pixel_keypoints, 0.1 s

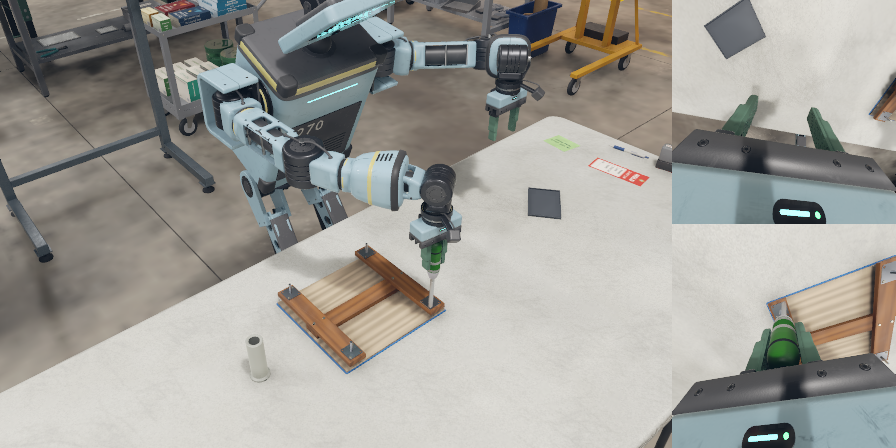R 225 84 1428, 4 80 60, -86 34 -39, 31. L 457 -255 1700, 4 80 60, -79 40 -47, 70. Base. Camera 1122, -4 -80 -60

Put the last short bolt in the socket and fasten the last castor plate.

R598495503599554499592559507 L669300500
